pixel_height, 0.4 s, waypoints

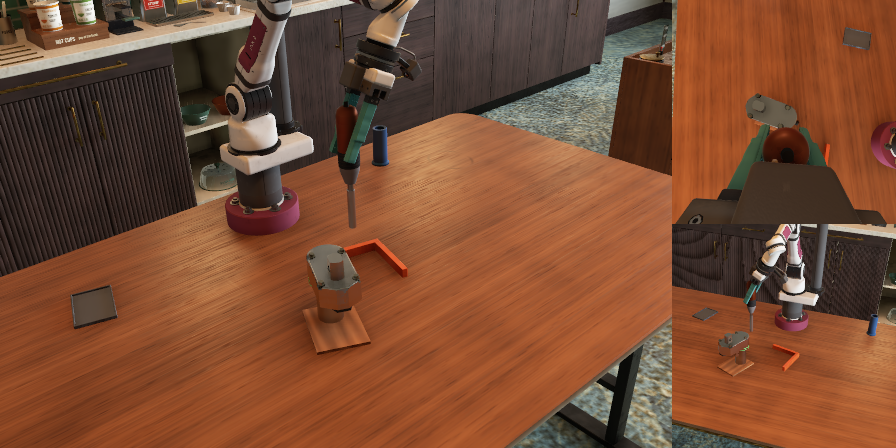R -10 415 985, -37 91 -19, -49 -1 87, 36. Camera 737, -3 49 87, 100 5 0

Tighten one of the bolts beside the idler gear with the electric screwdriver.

R333160308499503501464
